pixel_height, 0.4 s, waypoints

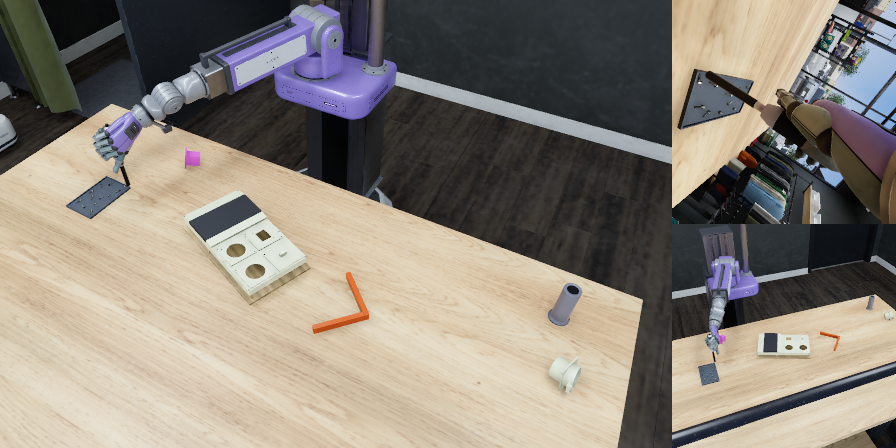R -629 871 1149, -95 31 7, -2 16 -99, 0, tips 65 96 78, 21 46 88, 5 37 82, -11 35 78, -28 39 73. Base. Camera 1021, 1 71 71, 100 -1 0

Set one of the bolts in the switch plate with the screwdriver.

R092146144500500499500t500499501i500498496m500500496r500500497l500500499 B500500500
